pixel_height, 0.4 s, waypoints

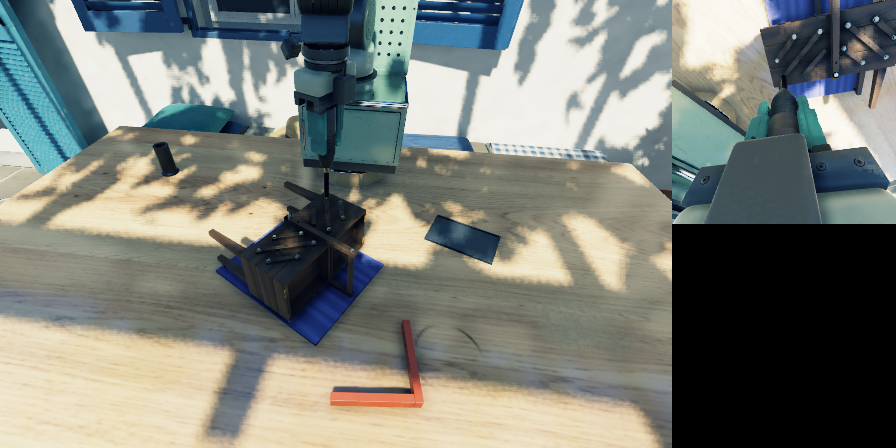R -14 258 508, 0 100 0, -60 0 -80, 32. Camera 502, 1 66 75, 100 -1 0

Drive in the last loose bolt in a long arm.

R325143240500500500468
